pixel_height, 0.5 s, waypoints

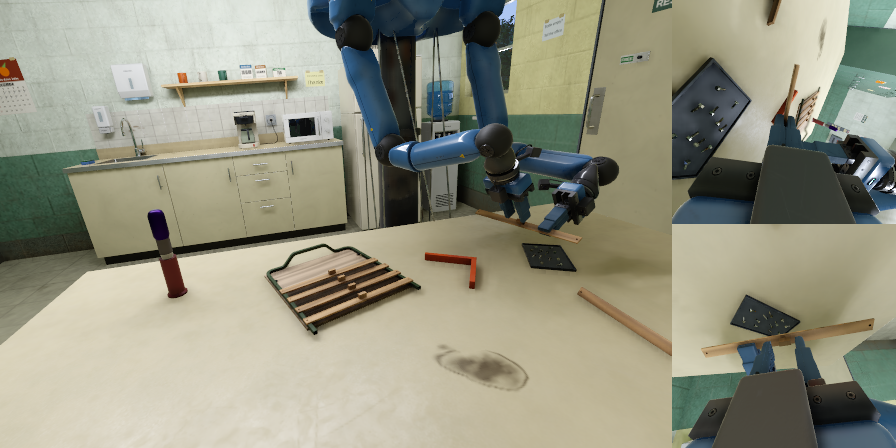R 442 283 777, 44 87 23, -45 -1 89, 32. L 495 313 734, -77 50 -39, -45 -86 -22, 3. Base. Camera 412, -3 33 94, 100 8 0

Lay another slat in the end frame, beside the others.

R519220106500501500500 L546228099500500500497 B500500500
